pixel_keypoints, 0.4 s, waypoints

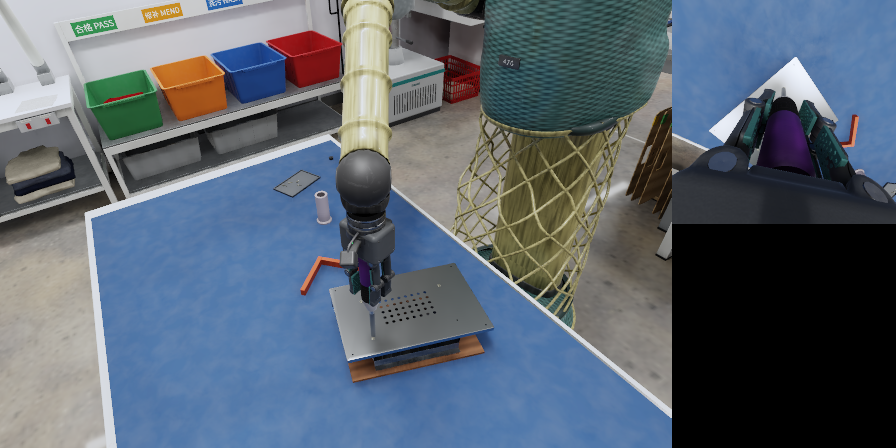R 63 113 798, 9 79 61, -72 -37 59, 34. Base. Camera 831, -9 -78 -61

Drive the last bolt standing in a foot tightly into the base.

R520483527531567528515551522 B500500500
